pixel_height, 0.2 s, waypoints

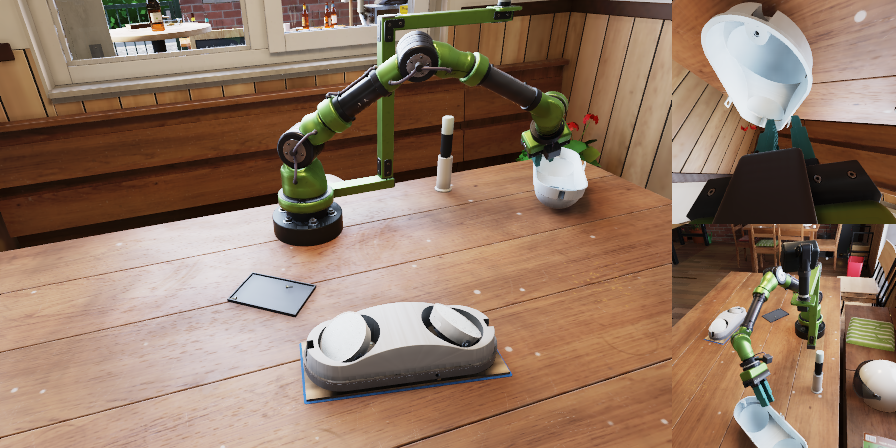R 497 434 1082, 30 73 61, -93 37 1, 22. Camera 556, -2 49 87, 100 5 0

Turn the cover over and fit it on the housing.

R538158116501522522500
